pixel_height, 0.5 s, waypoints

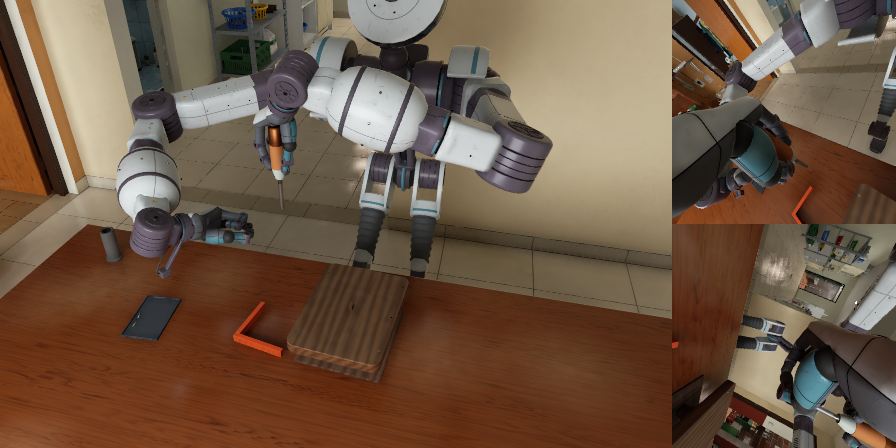R -211 755 1082, 96 27 6, -9 9 99, 0, tips 24 50 133, 28 66 135, 9 55 83. L -139 575 1098, 2 100 -5, 64 -5 -77, 25, tips 21 -34 152, 33 -79 154, 8 -79 154. Base. Camera 971, -1 56 83, 100 2 0

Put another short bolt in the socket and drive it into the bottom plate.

R279219242524504475500t501503498i500498499m500500500 L278162396500500500485t502475492i498512496m500510496 B500500500
